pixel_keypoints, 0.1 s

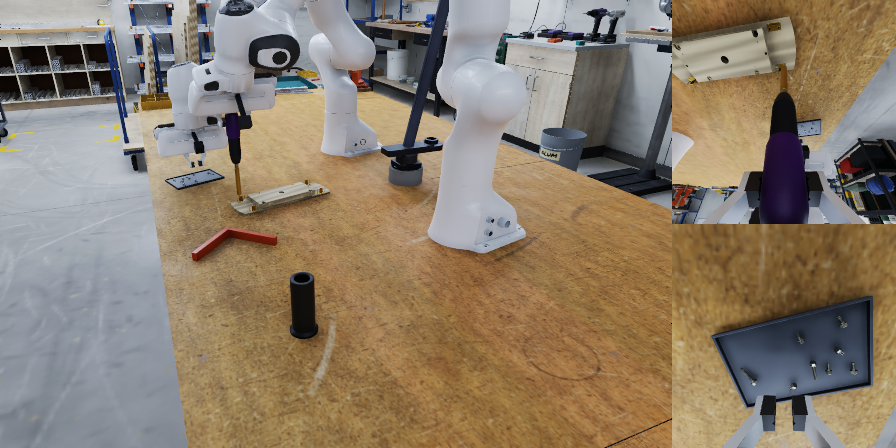R -422 -185 1447, 4 92 39, -90 21 -39, 13. L -252 -251 1166, -19 65 74, -89 20 -40, 34. Camera 509, 0 -90 -44

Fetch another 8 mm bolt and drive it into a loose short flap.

R353353500363410504352413504 L398279499392344505400344494
